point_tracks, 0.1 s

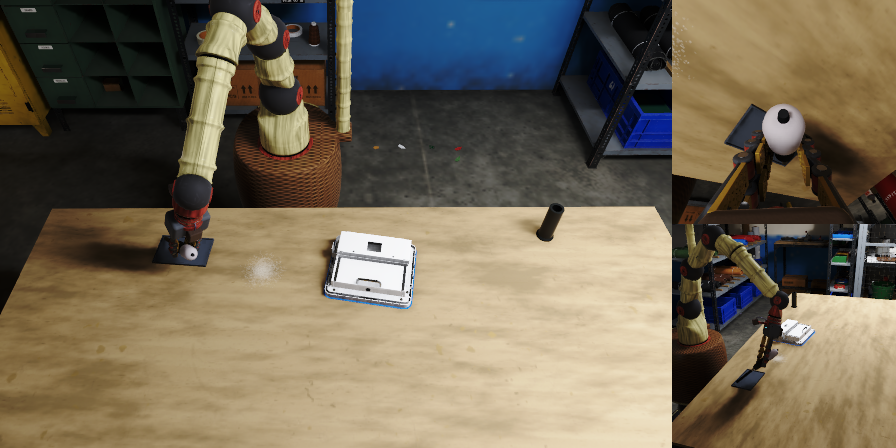R -393 62 1336, -32 47 82, -80 33 -50, 29. Base. Camera 1893, 0 -66 -75
0: (185.4, 225.3, 1.237)
1: (190.6, 244.0, 1.348)
2: (172.3, 250.8, 1.324)
base: (0.000, 0.000, 0.000)

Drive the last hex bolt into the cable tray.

0: (185.3, 225.2, 1.241)
1: (185.1, 245.9, 1.344)
2: (177.7, 248.6, 1.334)
